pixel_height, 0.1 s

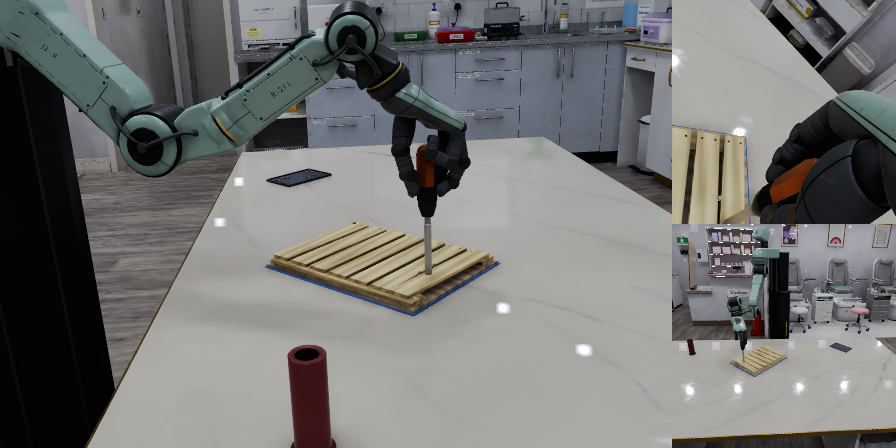R 126 275 996, -3 100 -2, 96 3 28, 19, tips 19 36 148, 31 73 149, 8 76 149, -14 51 67. Base. Camera 445, -2 32 95, 100 5 0

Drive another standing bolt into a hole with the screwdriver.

R423182172500500500485t504539484i496480492m499480490r500500500 B500500500
